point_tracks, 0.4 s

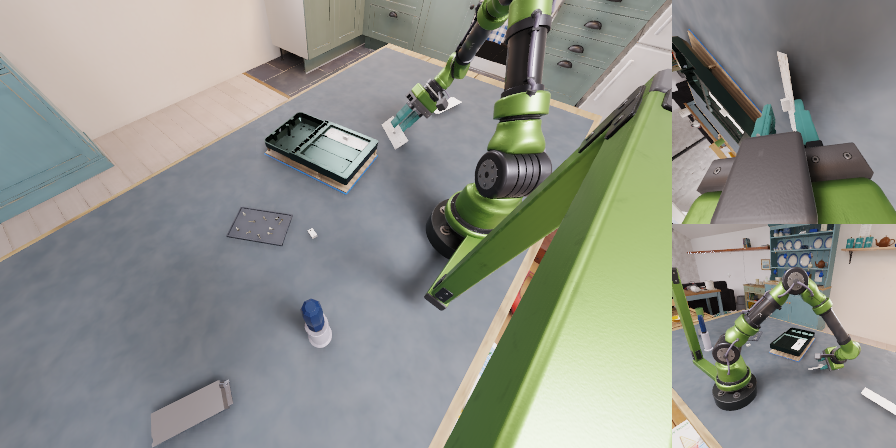R 211 -332 804, -63 54 56, 75 20 63, 30. Camera 533, 0 -55 -84
0: (427.8, 94.2, 0.737)
1: (393.3, 120.8, 0.788)
2: (401.9, 127.7, 0.820)

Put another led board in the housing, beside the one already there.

0: (428.0, 96.5, 0.743)
1: (394.0, 123.1, 0.797)
2: (402.8, 129.7, 0.828)
